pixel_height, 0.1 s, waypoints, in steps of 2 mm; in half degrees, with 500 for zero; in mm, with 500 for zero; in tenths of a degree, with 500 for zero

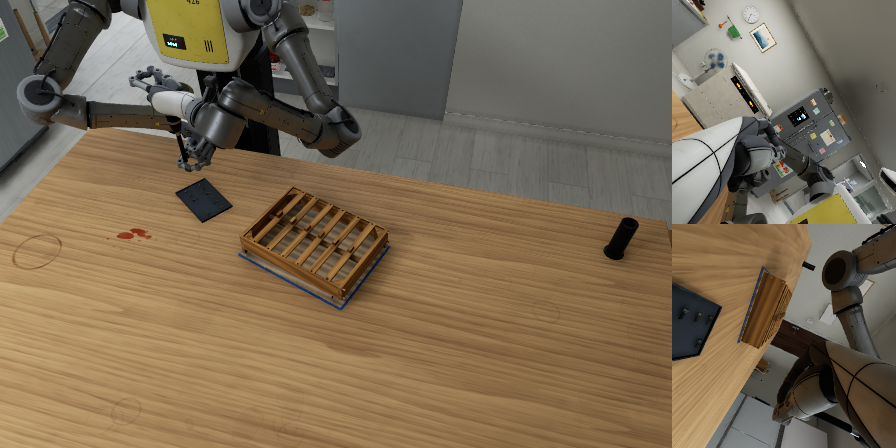R -376 892 1025, -25 22 -94, 96 -4 -27, 0, tips 19 47 122, 20 55 123, 7 48 69, -11 46 61. L -388 653 1092, -21 -8 97, 98 -1 21, 0, tips 25 -82 121, 26 -86 104, 5 -35 66, -13 -35 63. Base. Camera 1816, -1 73 68, 100 1 0

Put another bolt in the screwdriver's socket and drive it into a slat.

R187168463500499500500t501504498i501496497m500500500r500499500 L165068582500499500500t503487489i499506500m501496495r500497498 B500500500
